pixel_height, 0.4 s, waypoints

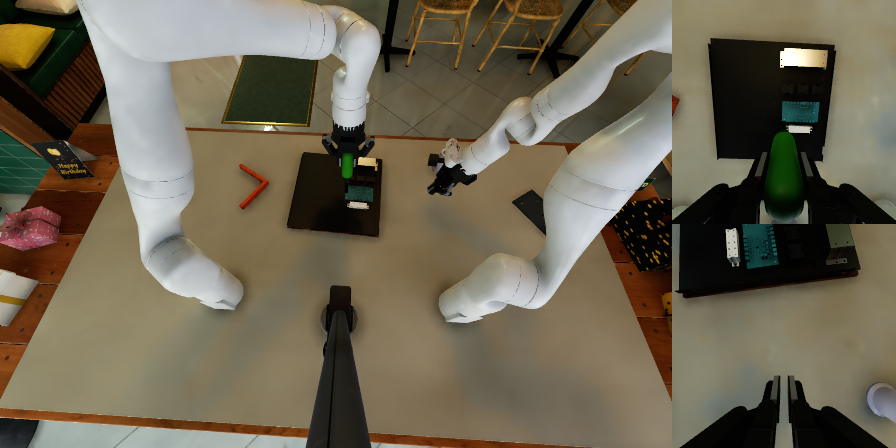R 315 725 492, -34 94 7, 24 1 97, 8. L 32 586 492, 2 100 0, 100 -2 -7, 31. Camera 805, 0 89 45, 100 0 0

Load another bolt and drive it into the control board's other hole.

R478190073495501482502 L347158219500500500490
